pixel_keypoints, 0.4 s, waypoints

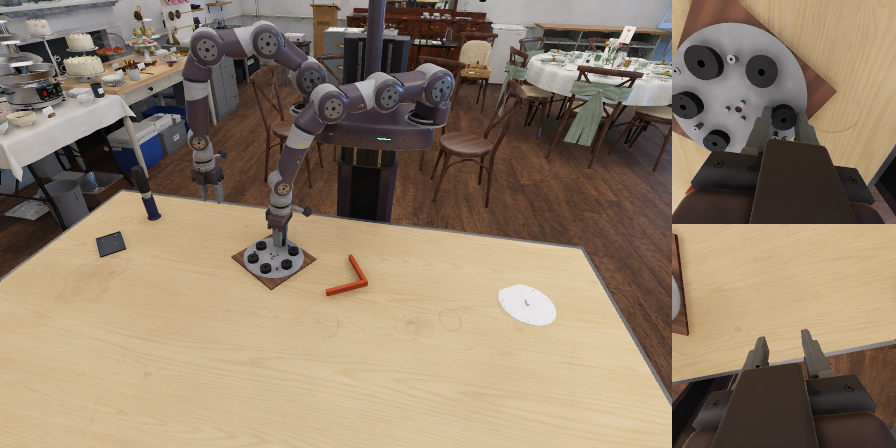R -440 -93 1239, -2 80 60, -97 -16 19, 48. L -190 53 1188, -10 79 60, 27 -56 78, 35. Base. Camera 782, 2 -80 -59

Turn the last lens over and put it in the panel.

R370415500 L443479500447516498442528505 B500500500
